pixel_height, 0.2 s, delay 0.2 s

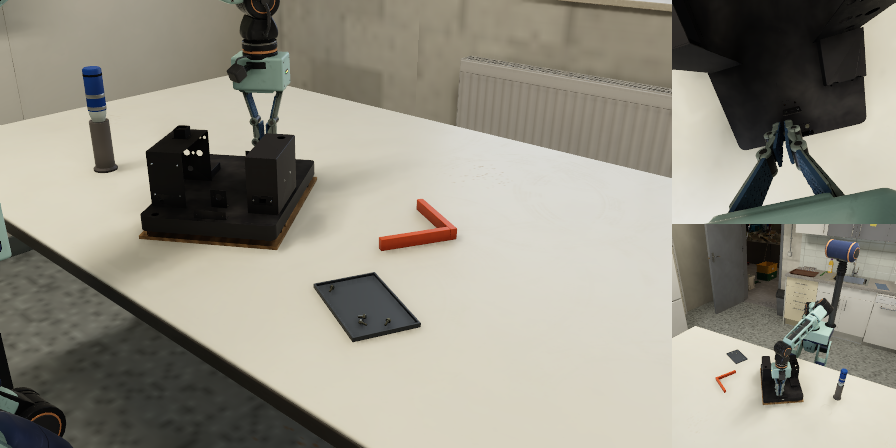R -135 448 1303, 1 100 1, -98 1 18, 5. Base. Camera 514, 0 42 91, 100 0 0

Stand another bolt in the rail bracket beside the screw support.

R265150063500500500495 B500500500
